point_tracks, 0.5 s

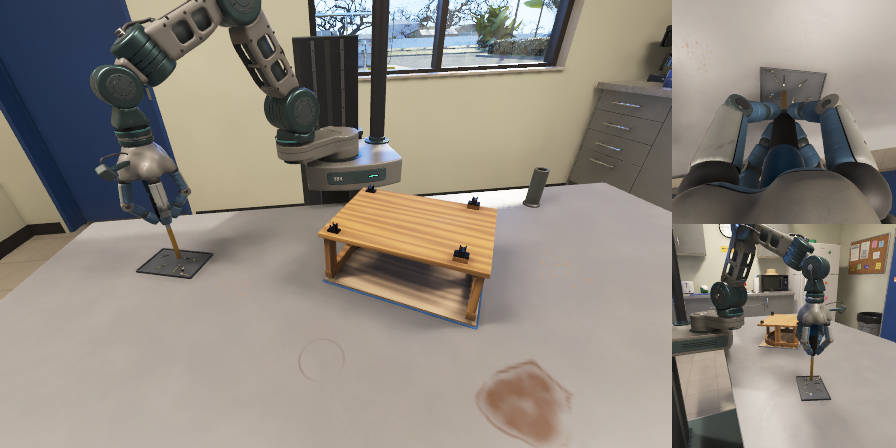R -383 -21 674, 3 86 50, -62 -38 69, 19, tips 0 -19 155, 20 0 155, 0 19 155, -19 0 155. Base. Camera 448, -4 -86 -51
0: (143.8, 161.5, 0.613)
1: (164.9, 216.8, 0.660)
2: (160.8, 210.6, 0.687)
3: (0.000, -0.019, 0.155)
4: (0.020, 0.000, 0.155)
5: (0.000, 0.019, 0.155)
6: (-0.019, 0.000, 0.155)
base: (0.000, 0.000, 0.000)

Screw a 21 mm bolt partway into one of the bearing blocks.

0: (141.1, 166.8, 0.605)
1: (161.8, 221.1, 0.657)
2: (159.3, 217.1, 0.674)
3: (0.001, 0.001, 0.144)
4: (-0.015, 0.000, 0.129)
5: (0.005, -0.012, 0.134)
6: (0.015, 0.000, 0.130)
